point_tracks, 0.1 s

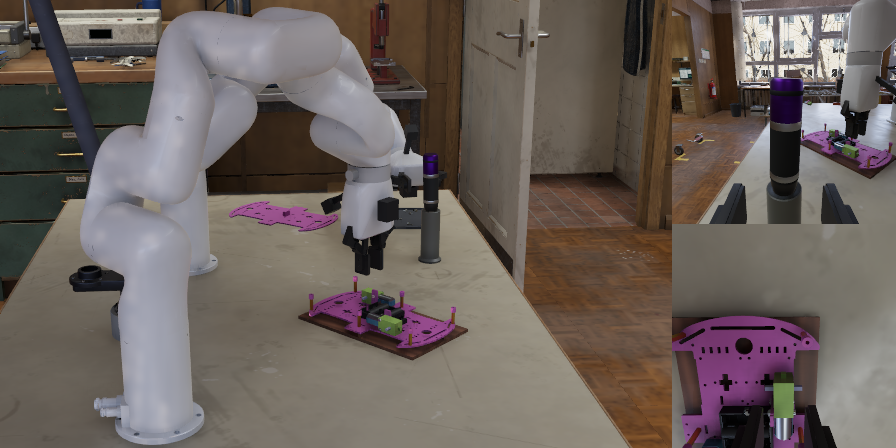R 60 62 1817, 1 95 30, 68 -23 70, 28. L 179 -87 2135, 19 29 -94, -98 7 -18, 52. Camera 709, 0 -95 -30
0: (368.1, 193.1, 1.782)
1: (359.3, 260.6, 1.800)
2: (376.8, 253.9, 1.834)
10: (405.0, 168.2, 2.247)
11: (403.2, 183.0, 2.129)
12: (435.9, 180.9, 2.142)

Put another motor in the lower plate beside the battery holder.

0: (368.2, 188.0, 1.780)
1: (359.1, 255.5, 1.799)
2: (376.7, 249.1, 1.832)
10: (405.0, 168.2, 2.247)
11: (403.2, 182.9, 2.129)
12: (435.9, 181.0, 2.142)
